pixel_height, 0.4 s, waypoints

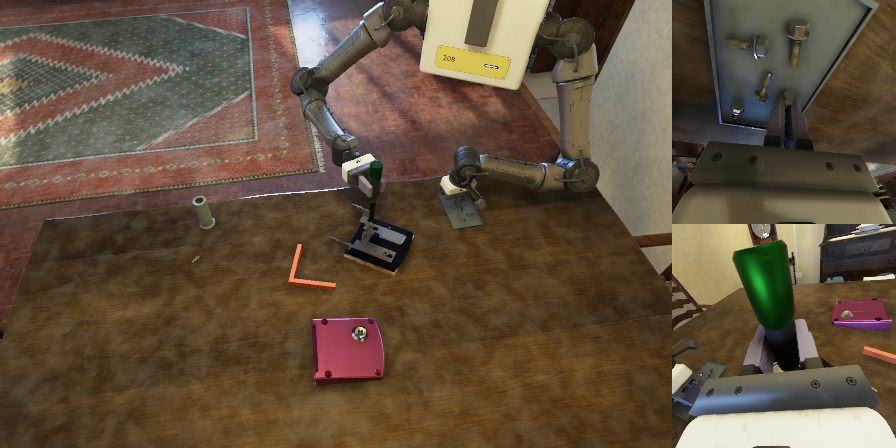R 94 895 863, 48 -1 -88, -88 -1 -48, 29. L 353 1078 974, -8 100 5, -94 -6 -32, 5. Base. Camera 1095, -1 77 63, 100 1 0

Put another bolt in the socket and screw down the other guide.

R374187197500500500489 L450200018500500500495 B500500500
